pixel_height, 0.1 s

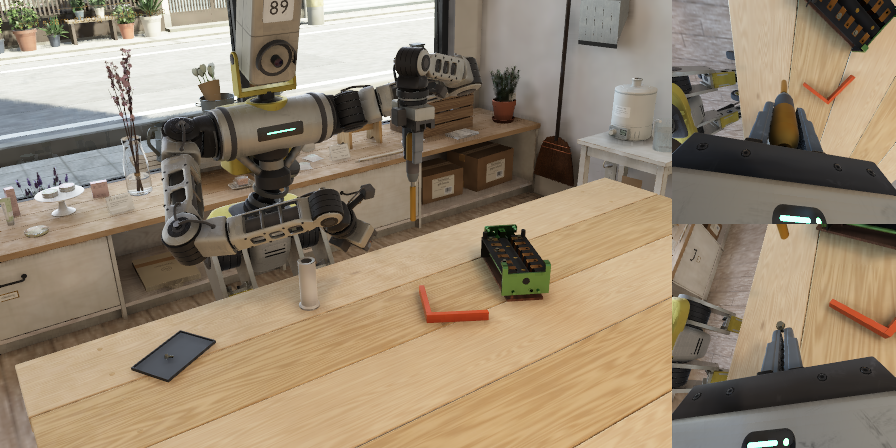R 30 620 1313, 35 69 63, 78 16 -60, 4. L 150 455 1418, 0 100 0, 40 0 -92, 30. Base. Camera 760, -2 40 92, 100 5 0

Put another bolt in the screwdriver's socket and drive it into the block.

R381239135505498487496 L412155306500500500490 B500500500
